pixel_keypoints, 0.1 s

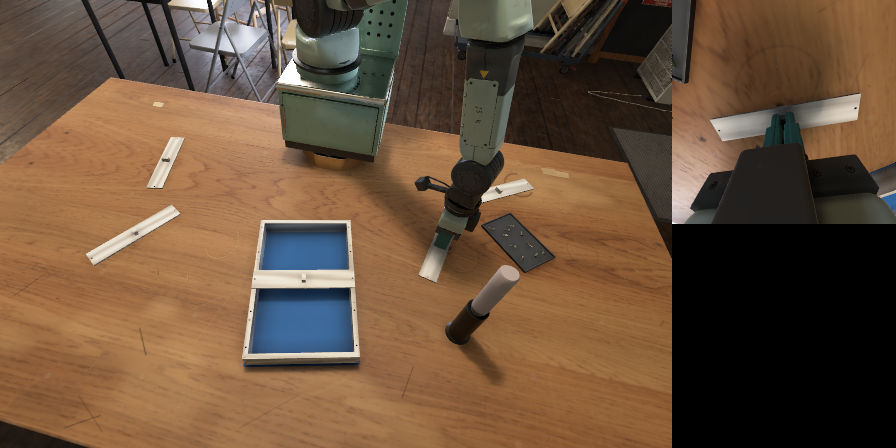R 247 39 784, -4 62 79, -46 69 -56, 7. Camera 651, 4 -61 -79

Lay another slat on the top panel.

R621472497606518495604527499
